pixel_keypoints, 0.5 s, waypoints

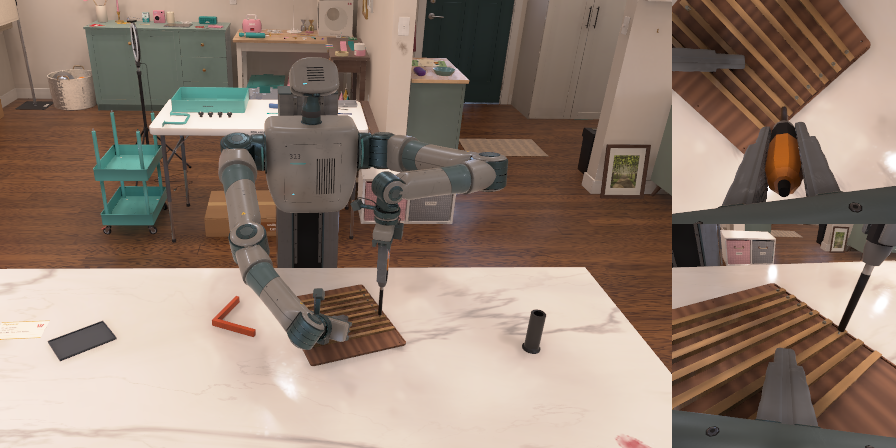R 20 266 1655, 35 5 93, 91 21 -36, 0. L 128 139 1637, -3 89 45, 24 -43 87, 27. Base. Camera 1775, 3 -89 -45

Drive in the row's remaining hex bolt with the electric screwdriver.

R490649501503642501509645501 L548520502547572499544582505 B500500500
